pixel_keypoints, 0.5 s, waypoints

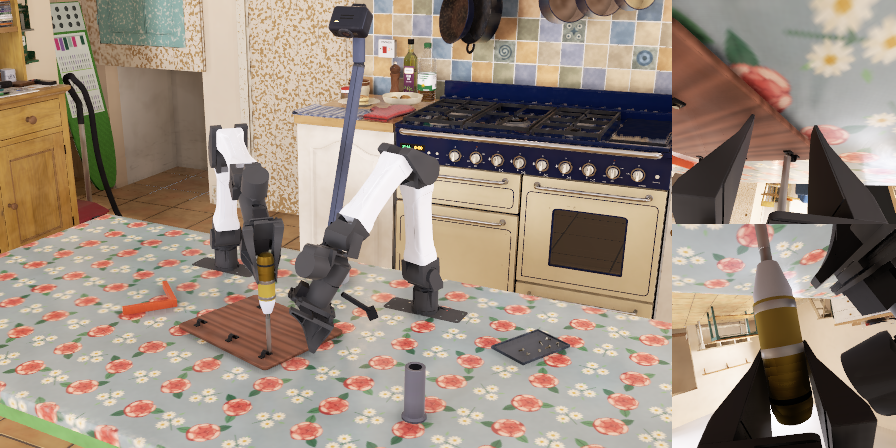R -146 113 1716, 24 73 -64, 96 -10 25, 36. L -50 259 1797, -50 83 25, 8 33 -94, 56. Camera 1600, -1 -95 -32

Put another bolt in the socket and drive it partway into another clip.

R420516500419581501441577499 L504608500477686500476662500
